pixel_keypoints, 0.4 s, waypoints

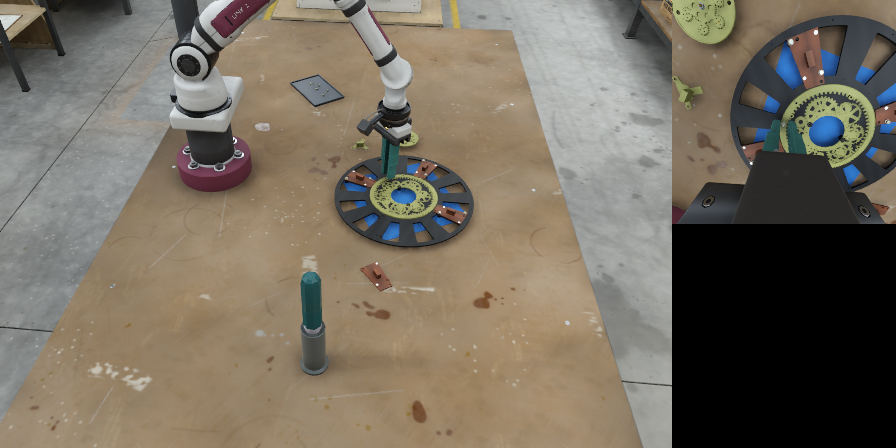R 120 -122 1245, -1 72 69, 56 58 -59, 11. Camera 1563, 0 -72 -69

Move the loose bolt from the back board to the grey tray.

R555357504547417503555428503
